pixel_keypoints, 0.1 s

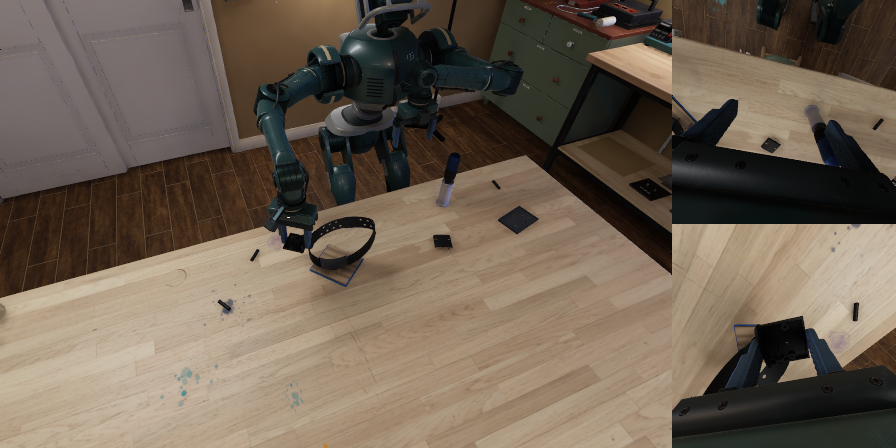R -104 43 1008, 0 70 71, -96 -19 19, 53. L 239 -267 1214, 0 69 72, 93 -26 26, 110. Base. Camera 1691, 0 -69 -72

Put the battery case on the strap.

R469453484482512482460499490 L581319500 B500500500
